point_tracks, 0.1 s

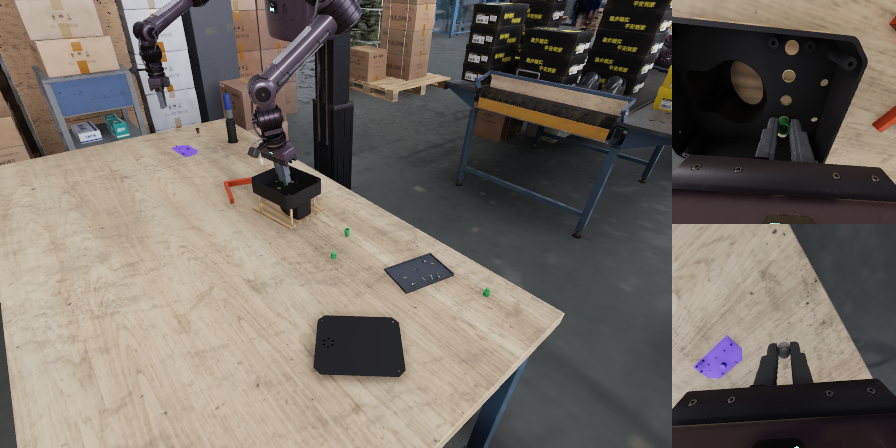R -747 -516 1636, -1 83 56, -16 -55 82, 14. L -162 -145 1194, 12 73 67, -76 -37 53, 15. Base. Camera 1394, 1 -83 -55
0: (155.3, 74.7, 1.569)
1: (161.5, 105.0, 1.622)
2: (163.2, 102.6, 1.650)
10: (274.9, 143.9, 1.113)
11: (279.8, 175.4, 1.203)
12: (287.3, 178.7, 1.185)
base: (0.000, 0.000, 0.000)

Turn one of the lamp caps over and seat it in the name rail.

0: (155.3, 74.7, 1.569)
1: (161.9, 104.5, 1.628)
2: (162.9, 103.1, 1.645)
10: (274.6, 144.3, 1.113)
11: (281.1, 176.4, 1.199)
12: (285.4, 178.3, 1.189)
